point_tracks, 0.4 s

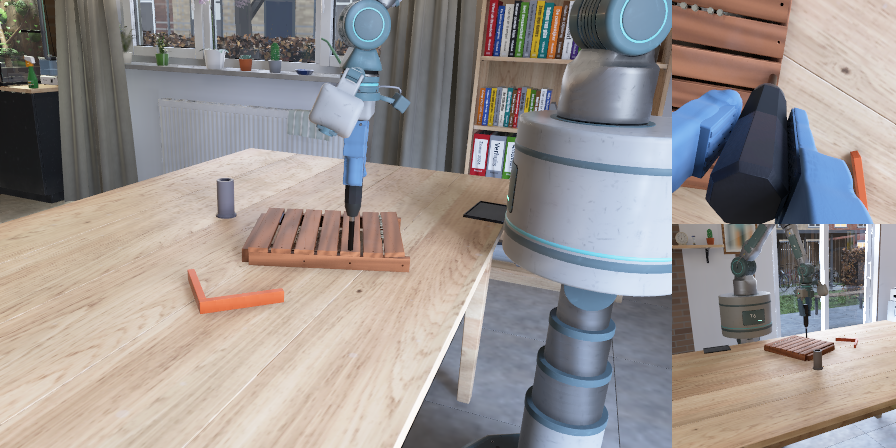R 29 -80 967, -6 95 31, -16 30 -94, 29. Base. Camera 405, 3 -95 -32
0: (356.9, 106.1, 0.930)
1: (353.9, 173.6, 0.990)
2: (350.3, 180.0, 0.944)
base: (0.000, 0.000, 0.000)

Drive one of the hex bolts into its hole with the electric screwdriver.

0: (357.3, 103.8, 0.938)
1: (353.5, 173.3, 0.982)
2: (352.1, 175.5, 0.963)
